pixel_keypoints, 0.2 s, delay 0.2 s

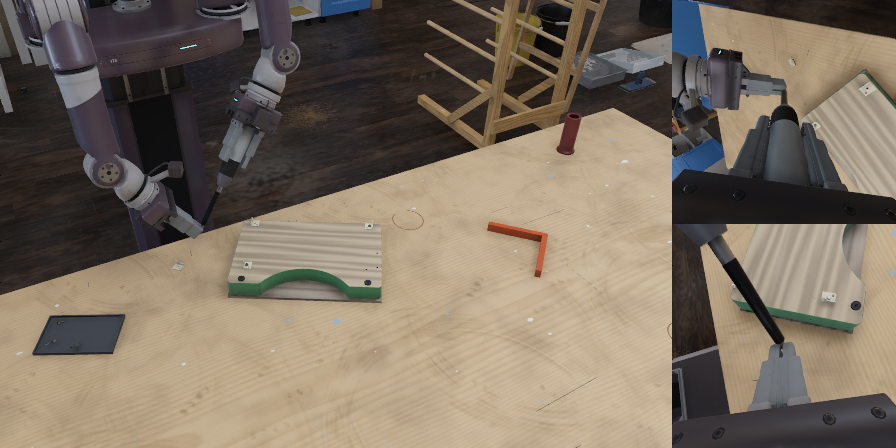R -293 11 1272, 59 51 62, 33 55 -77, 2. L -207 -134 1253, -43 89 13, 74 27 61, 32. Base. Camera 899, -1 -78 -62

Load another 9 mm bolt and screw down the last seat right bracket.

R313458502357502499359508503 L422319500406406498389395503 B500500500
